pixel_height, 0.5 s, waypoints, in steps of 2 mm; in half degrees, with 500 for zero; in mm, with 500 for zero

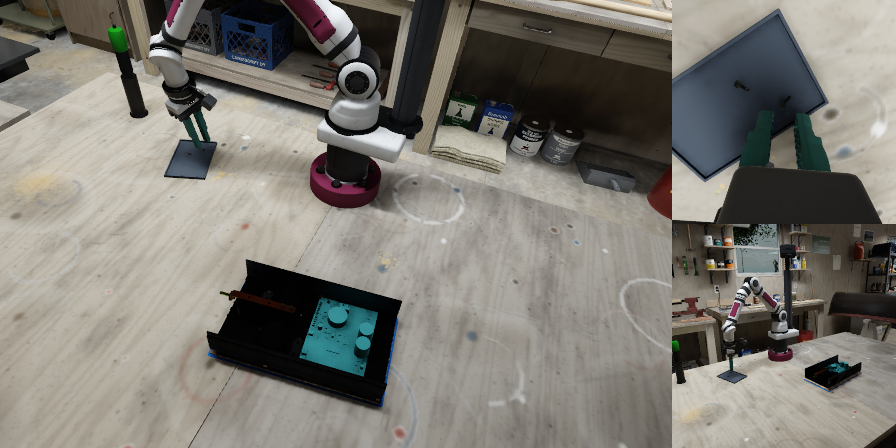R -282 630 871, 11 98 18, 58 -21 79, 17. Camera 1432, 6 72 69, 100 -8 0

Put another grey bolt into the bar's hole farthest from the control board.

R200139404518422470500
